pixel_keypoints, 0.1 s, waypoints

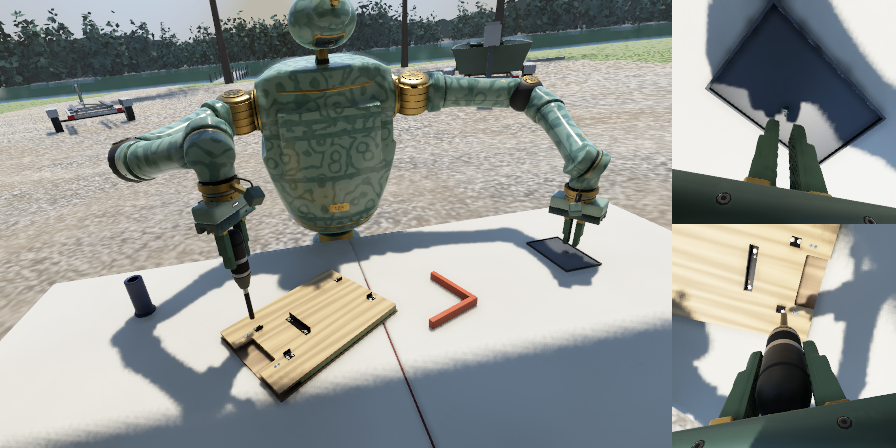R -185 60 680, 10 90 43, -36 43 -83, 35. L 602 41 932, 15 86 49, -65 -28 71, 11. Base. Camera 534, -9 -90 -44

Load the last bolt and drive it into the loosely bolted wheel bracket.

R386456501404542480398550522 L739469508724527510740534504 B500500501
